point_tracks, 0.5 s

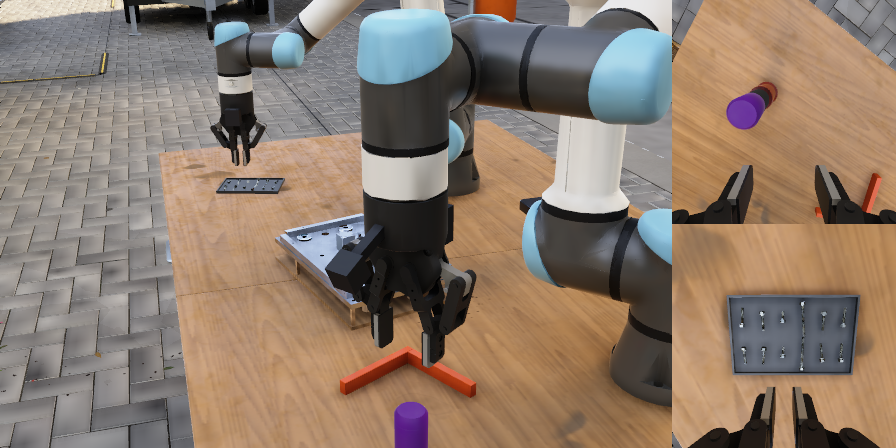R -220 -161 1841, 3 93 38, 99 2 -12, 14. L 68 105 758, 4 92 39, -75 -23 62, 50. Camera 1393, -4 -93 -38
0: (235.9, 102.8, 1.796)
1: (232.7, 153.6, 1.843)
2: (247.0, 153.7, 1.839)
10: (404.7, 216.4, 0.711)
11: (377.4, 321.5, 0.780)
12: (436.3, 344.4, 0.736)

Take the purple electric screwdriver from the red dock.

0: (235.8, 102.8, 1.796)
1: (232.6, 153.7, 1.843)
2: (246.9, 153.7, 1.839)
10: (403.2, 253.3, 0.663)
11: (370.0, 365.8, 0.726)
12: (440.7, 386.3, 0.691)
